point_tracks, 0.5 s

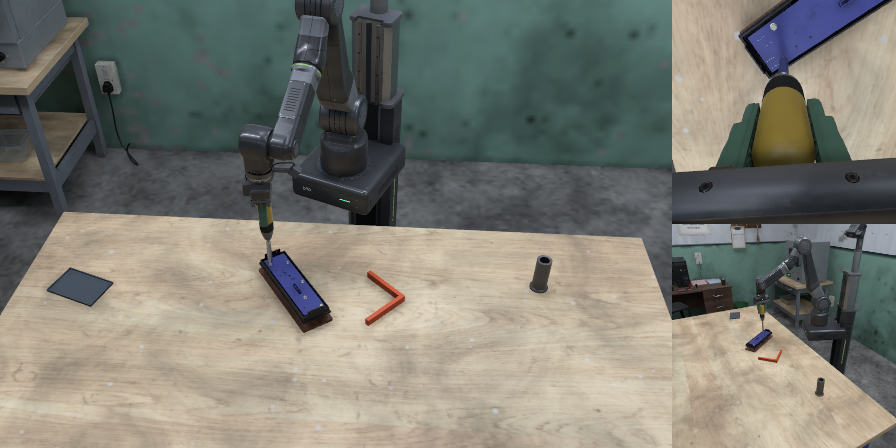R -181 -20 1801, 1 77 64, 3 64 -77, 36. Base. Camera 1344, -2 -77 -64
0: (259.6, 176.9, 1.724)
1: (263.8, 208.4, 1.822)
2: (262.8, 222.3, 1.780)
base: (0.000, 0.000, 0.000)

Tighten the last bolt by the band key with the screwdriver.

0: (258.9, 179.7, 1.729)
1: (262.8, 215.4, 1.813)
2: (262.5, 220.4, 1.798)
